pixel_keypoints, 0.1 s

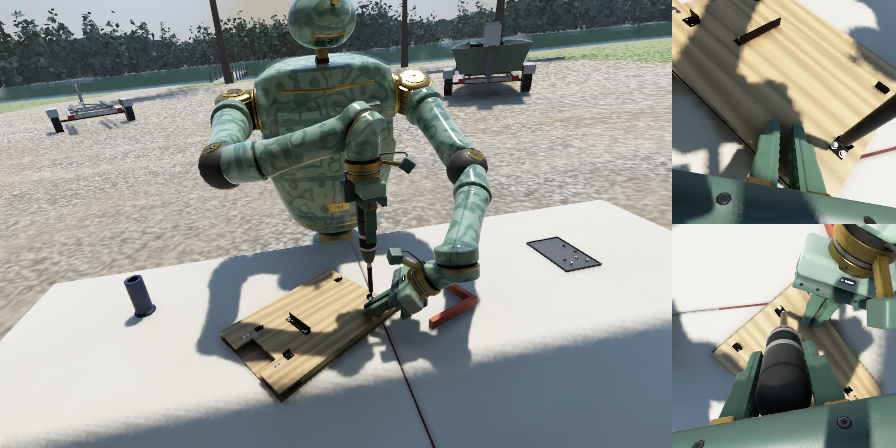R 63 17 739, 9 90 43, 27 39 -88, 35. L 72 178 761, -71 53 46, 24 -44 86, 10. Base. Camera 534, -9 -90 -44

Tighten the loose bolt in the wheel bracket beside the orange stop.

R526431503528511483532517524 L580589503534620507532637500 B500500500
